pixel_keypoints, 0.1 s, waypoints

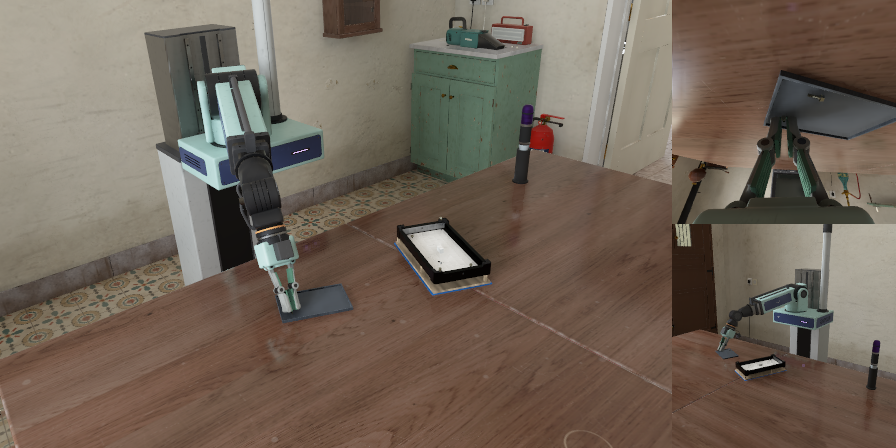R -93 163 1110, 26 96 -4, 84 -21 50, 6. Base. Camera 658, -5 -89 -44

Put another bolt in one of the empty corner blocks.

R437530496449616499457612497 B500500500
